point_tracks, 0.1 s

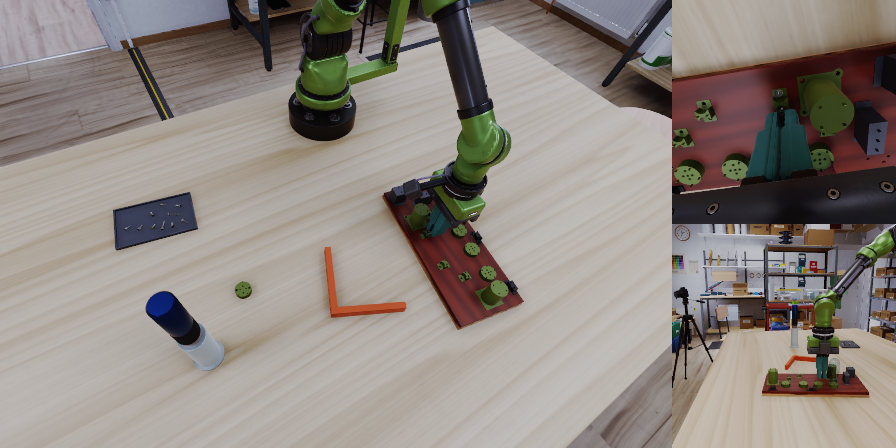R 199 6 679, -7 56 83, -38 -78 50, 5. Camera 588, 7 -56 -83
0: (458.1, 186.7, 0.580)
1: (439.5, 231.1, 0.672)
2: (432.9, 221.2, 0.685)

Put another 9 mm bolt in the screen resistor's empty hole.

0: (457.6, 187.3, 0.581)
1: (439.3, 231.8, 0.674)
2: (432.4, 221.4, 0.687)
